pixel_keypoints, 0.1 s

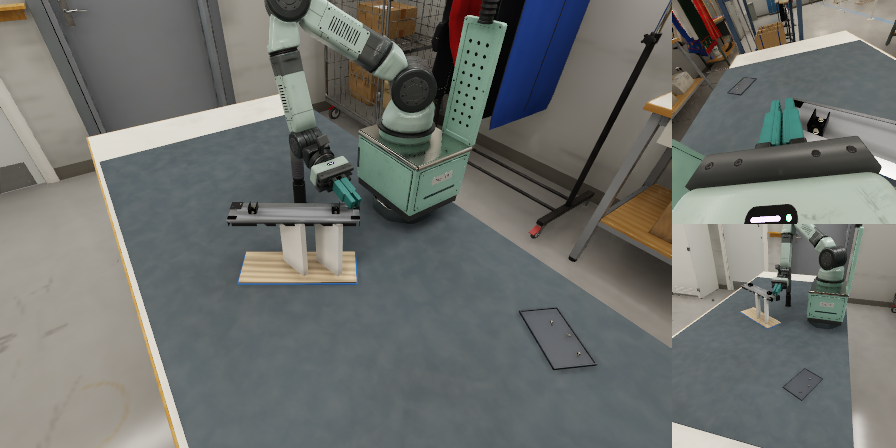R 41 -55 862, 53 72 -45, -84 36 -41, 6. Camera 1482, 0 -76 -65

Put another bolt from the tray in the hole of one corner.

R490415501520462499513467502
